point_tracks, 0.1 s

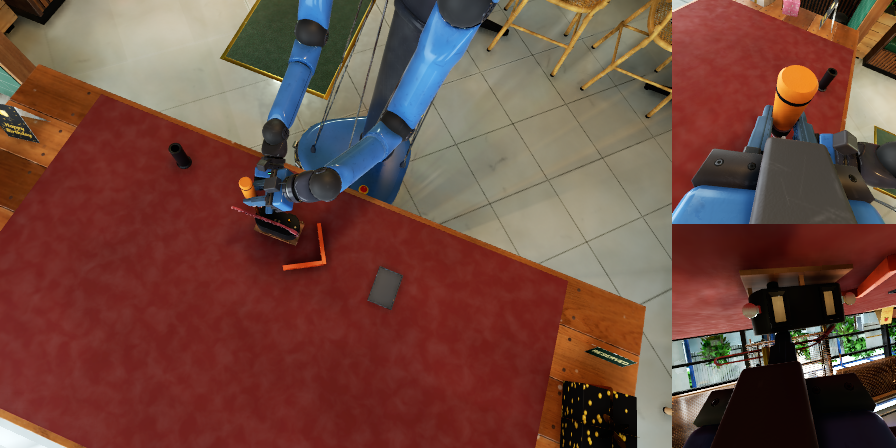R -197 -44 1120, -11 97 19, 99 11 5, 0. L -219 -76 977, -87 7 48, 10 -95 31, 32. Base. Camera 1154, 7 -31 -95
0: (271.8, 167.6, 1.097)
1: (265.2, 207.8, 1.119)
2: (271.9, 208.6, 1.120)
10: (288.2, 188.4, 0.919)
11: (252.1, 184.4, 0.985)
12: (248.7, 202.8, 0.969)
base: (0.000, 0.000, 0.000)

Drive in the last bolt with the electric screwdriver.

0: (272.0, 168.4, 1.102)
1: (265.5, 208.3, 1.126)
2: (272.3, 209.1, 1.127)
10: (288.1, 188.8, 0.921)
11: (251.0, 190.3, 0.982)
12: (249.7, 197.4, 0.976)
